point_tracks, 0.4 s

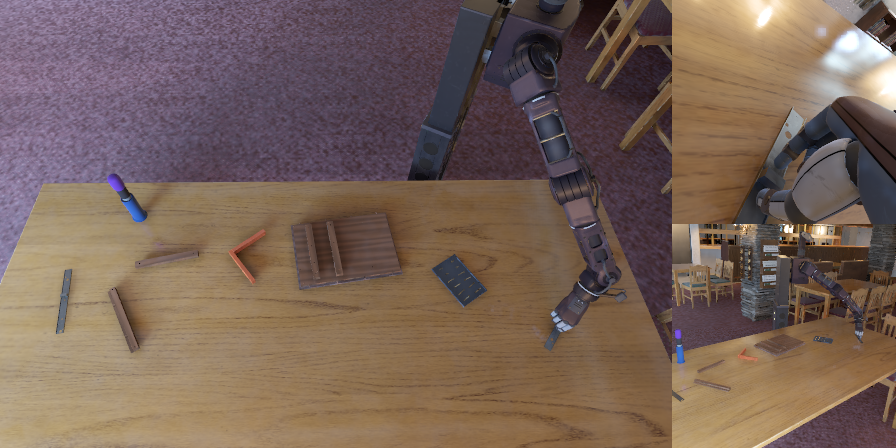R 652 288 1205, -2 52 85, -62 66 -42, 10, tips 13 23 104, 13 55 105, 5 36 62, -8 34 55, -18 33 50. Base. Camera 1180, 2 -52 -85
0: (582.4, 308.0, 1.103)
1: (562.7, 318.6, 1.211)
2: (558.5, 326.6, 1.198)
3: (0.013, 0.023, 0.104)
4: (0.013, 0.055, 0.105)
5: (0.005, 0.036, 0.062)
6: (-0.008, 0.034, 0.055)
7: (-0.018, 0.033, 0.050)
base: (0.000, 0.000, 0.000)

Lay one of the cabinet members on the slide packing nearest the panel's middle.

0: (581.4, 308.3, 1.107)
1: (561.8, 318.8, 1.216)
2: (557.7, 326.7, 1.203)
3: (0.012, 0.022, 0.104)
4: (0.013, 0.056, 0.105)
5: (0.005, 0.036, 0.063)
6: (-0.008, 0.034, 0.056)
